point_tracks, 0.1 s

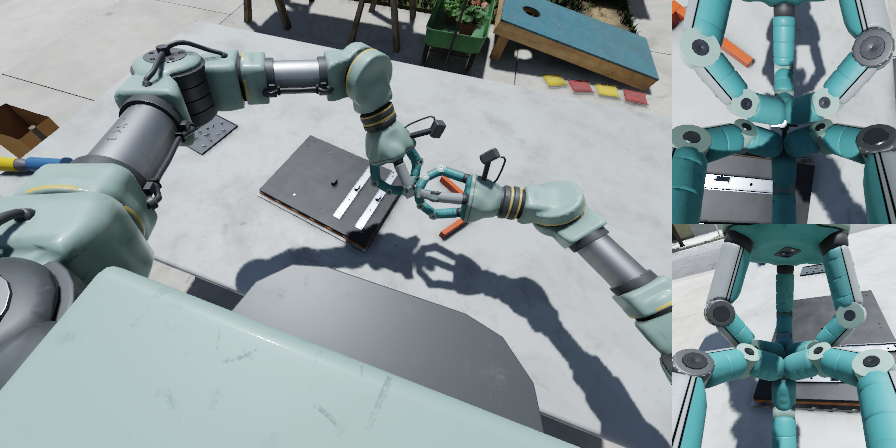R 157 -66 580, -93 -17 34, 37 -20 91, 2, tips 0 -8 132, 7 4 132, -9 5 132. L 142 -62 592, 42 76 50, 10 51 -86, 2, tips 0 9 131, 8 -5 131, -8 -4 130. Base. Head 20 59. Camera 1379, 0 -52 -86
0: (480.6, 198.2, 0.539)
1: (413.6, 190.2, 0.570)
2: (414.9, 189.2, 0.589)
3: (0.000, -0.008, 0.132)
4: (0.007, 0.004, 0.132)
5: (-0.009, 0.005, 0.132)
10: (385.7, 138.8, 0.532)
11: (407.2, 194.6, 0.582)
12: (403.8, 190.0, 0.601)
13: (0.000, 0.009, 0.131)
14: (0.008, -0.005, 0.131)
15: (-0.008, -0.004, 0.130)
base: (0.000, 0.000, 0.000)
head: (0.348, 1.021)

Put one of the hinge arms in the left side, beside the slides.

0: (480.6, 198.1, 0.539)
1: (413.6, 190.1, 0.570)
2: (414.8, 189.1, 0.589)
3: (0.000, -0.004, 0.130)
4: (0.003, 0.002, 0.129)
5: (-0.002, 0.002, 0.128)
10: (385.7, 138.9, 0.532)
11: (407.1, 194.5, 0.583)
12: (404.0, 190.4, 0.600)
13: (0.000, 0.007, 0.130)
14: (0.005, -0.003, 0.130)
15: (-0.007, -0.004, 0.130)
head: (0.345, 1.021)
